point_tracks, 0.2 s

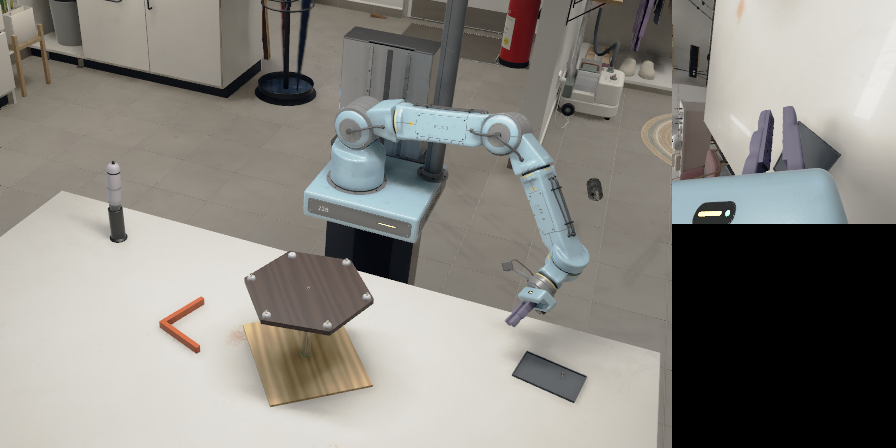R 401 219 1786, -70 70 -14, -19 0 98, 12. Base. Camera 1266, 6 -83 -56
0: (545.6, 281.4, 1.803)
1: (513.7, 319.9, 1.770)
2: (507.9, 318.2, 1.802)
base: (0.000, 0.000, 0.000)

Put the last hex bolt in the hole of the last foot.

0: (552.4, 285.9, 1.813)
1: (526.4, 327.7, 1.775)
2: (517.8, 324.5, 1.805)
